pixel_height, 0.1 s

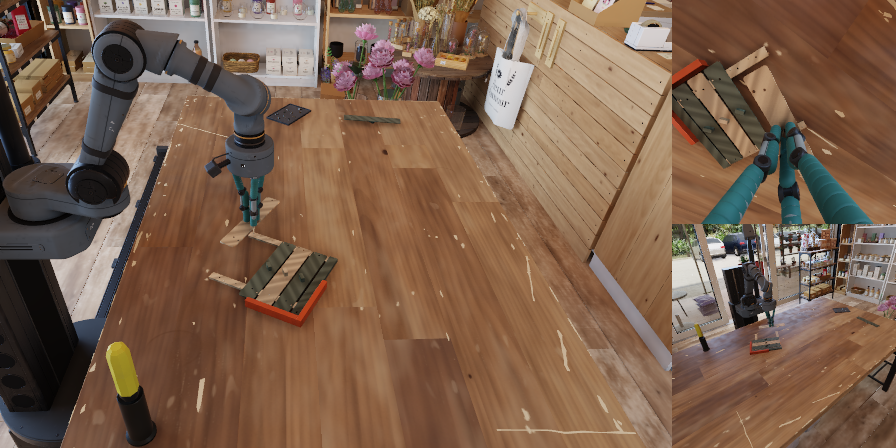R -150 708 953, -1 100 0, -99 -1 16, 10. Base. Camera 802, 4 60 80, 100 -6 0

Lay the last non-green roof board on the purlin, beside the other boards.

R251230088500498499497
